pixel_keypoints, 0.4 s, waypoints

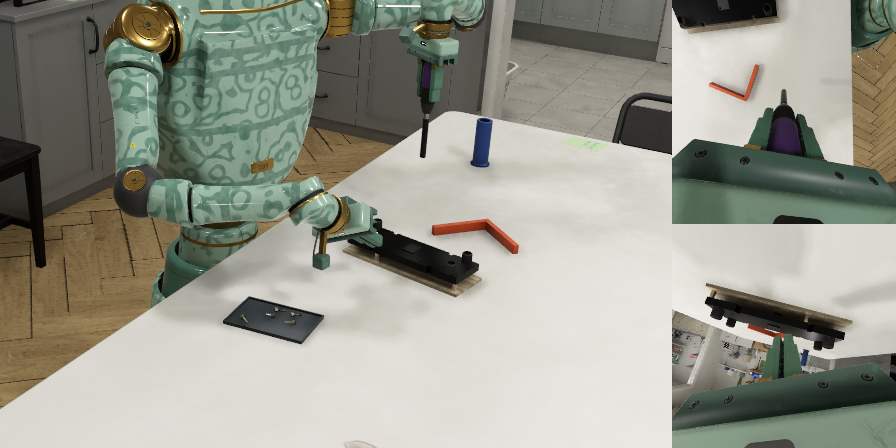R 71 30 1781, 58 33 74, -81 17 56, 3. L 190 -269 1960, -5 90 43, -53 -39 75, 30. Base. Camera 851, 5 -91 -42

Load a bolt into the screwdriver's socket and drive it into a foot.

R497484528542498527535497526 L576233458568320453574324464 B500500500
